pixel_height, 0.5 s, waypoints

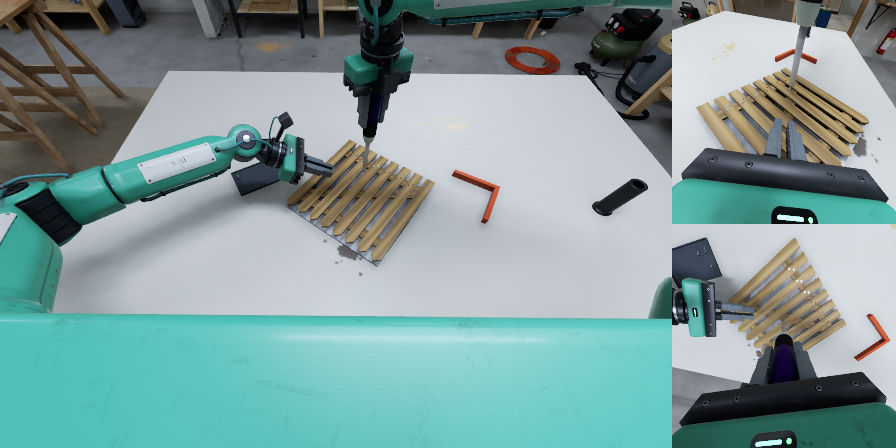R 73 351 466, 0 100 0, 90 0 43, 29. L -21 507 468, 88 47 7, 5 5 -100, 7. Base. Camera 608, 0 86 52, 100 0 0

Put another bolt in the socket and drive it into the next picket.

R389114237500574499471 L303164080511518574501 B500500500
